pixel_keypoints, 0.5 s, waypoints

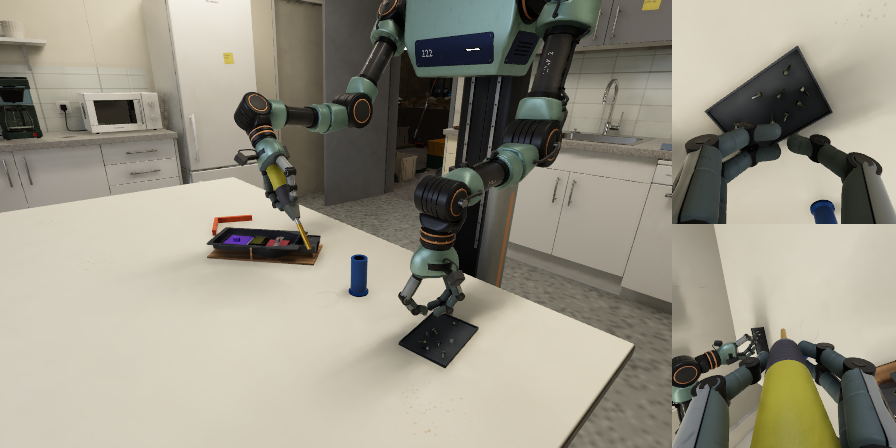R -106 -55 825, 40 89 -21, -47 40 79, 28, tips 0 -22 145, 12 23 146, -12 23 146. L 180 174 715, 0 93 36, -97 8 -21, 5, tips 0 12 130, 12 -11 130, -12 -10 131. Base. Camera 1221, 0 -94 -35

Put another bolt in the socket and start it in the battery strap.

R433393500455456507449466493t500522492i500480492m500480492 L594583528582663528594660525t500500500i500499501m500499500 B500500500
